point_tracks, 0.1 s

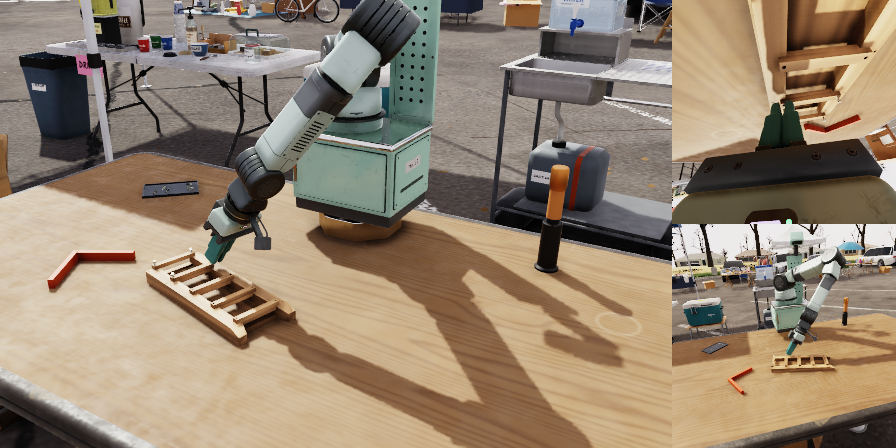R -239 60 1260, -46 67 58, -59 25 -77, 6. Camera 616, 0 -92 -40
0: (237.0, 212.0, 1.190)
1: (219.0, 251.6, 1.270)
2: (209.3, 255.3, 1.250)

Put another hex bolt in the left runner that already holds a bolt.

0: (237.0, 212.9, 1.191)
1: (218.0, 252.8, 1.268)
2: (210.4, 255.8, 1.252)
